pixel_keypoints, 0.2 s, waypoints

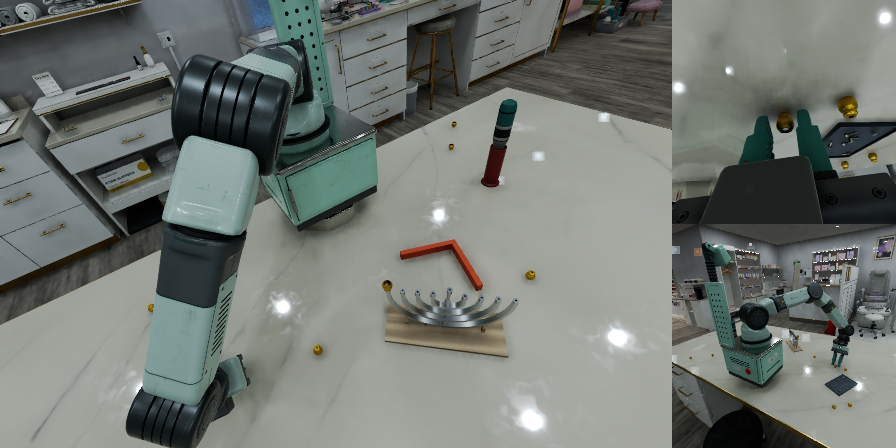R -195 274 556, -6 30 95, -91 36 -18, 26. Camera 1330, -15 -72 -68

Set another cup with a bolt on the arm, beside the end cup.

R373738513403712509384725512
